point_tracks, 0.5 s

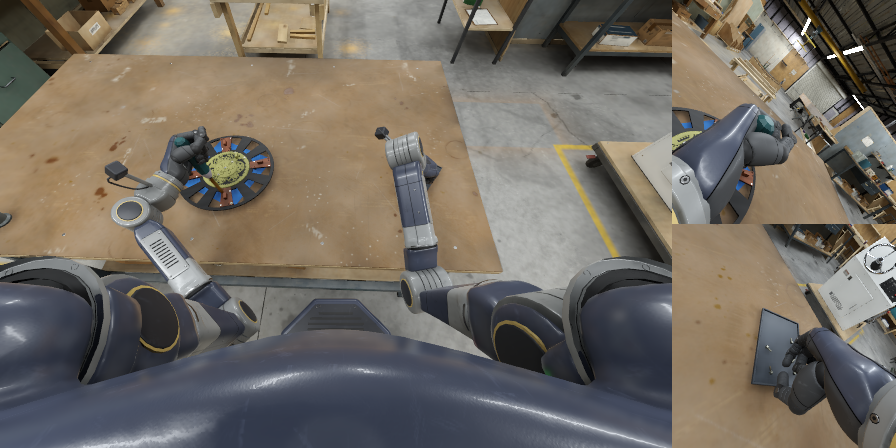R 232 -131 697, 0 44 90, 83 -50 24, 1, tips 17 35 107, 18 59 108, 7 44 74, -10 40 66, -21 39 60. L -292 -206 541, 86 -45 24, 51 81 -30, 0, tips 34 -65 102, 20 -41 66, 6 -39 66, -9 -34 62, -22 -32 59. Base. Head 0 64. Camera 1351, 0 -44 -90
0: (423.2, 153.1, 0.589)
1: (407.1, 182.4, 0.694)
2: (412.1, 179.4, 0.699)
3: (0.017, 0.035, 0.107)
4: (0.018, 0.059, 0.108)
5: (0.007, 0.044, 0.074)
6: (-0.010, 0.040, 0.066)
7: (-0.021, 0.039, 0.060)
10: (162.0, 156.3, 0.512)
11: (215.5, 140.6, 0.538)
12: (212.6, 134.8, 0.544)
13: (0.034, -0.065, 0.102)
14: (0.020, -0.041, 0.066)
15: (0.006, -0.039, 0.066)
16: (-0.009, -0.034, 0.062)
17: (-0.022, -0.032, 0.059)
base: (0.000, 0.000, 0.000)
head: (0.001, 1.111)

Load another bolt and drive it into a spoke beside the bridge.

0: (423.0, 153.1, 0.589)
1: (407.1, 182.4, 0.694)
2: (412.0, 179.4, 0.700)
3: (0.018, 0.035, 0.106)
10: (161.4, 156.6, 0.513)
11: (214.7, 140.7, 0.539)
12: (211.9, 135.0, 0.545)
13: (0.033, -0.067, 0.101)
14: (0.021, -0.047, 0.056)
15: (0.005, -0.045, 0.055)
16: (-0.010, -0.045, 0.055)
17: (-0.021, -0.040, 0.049)
head: (-0.001, 1.110)
